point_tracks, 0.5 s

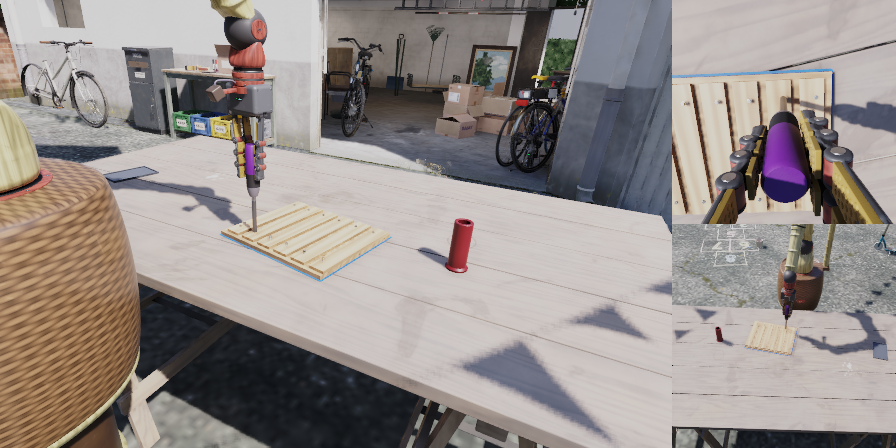R -183 -121 903, -4 91 41, -78 -28 55, 30. Base. Camera 437, 4 -91 -41
0: (249.0, 112.0, 0.854)
1: (259.4, 170.3, 0.889)
2: (244.2, 165.7, 0.917)
base: (0.000, 0.000, 0.000)

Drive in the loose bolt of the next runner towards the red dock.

0: (248.9, 113.7, 0.856)
1: (254.7, 170.4, 0.899)
2: (248.6, 168.5, 0.910)
